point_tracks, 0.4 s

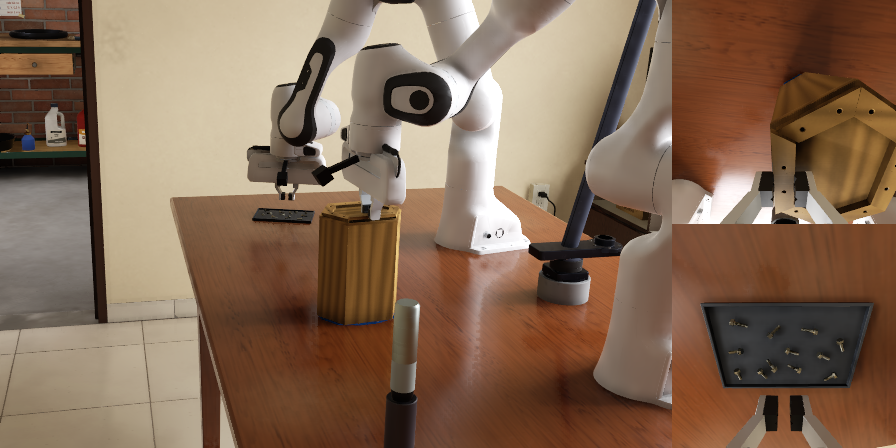R -126 -74 2204, -3 96 29, -100 -5 6, 10. L 61 -25 1508, -4 96 28, -36 -28 89, 16. Camera 626, 3 -96 -29
0: (286.6, 148.2, 2.169)
1: (291.6, 194.4, 2.203)
2: (280.1, 193.9, 2.205)
10: (373.6, 141.5, 1.474)
11: (365.8, 206.3, 1.523)
12: (373.9, 211.7, 1.492)

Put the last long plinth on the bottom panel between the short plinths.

0: (286.6, 148.1, 2.169)
1: (291.6, 194.4, 2.203)
2: (280.1, 193.8, 2.205)
10: (374.9, 141.5, 1.475)
11: (368.7, 207.4, 1.518)
12: (373.2, 210.4, 1.500)
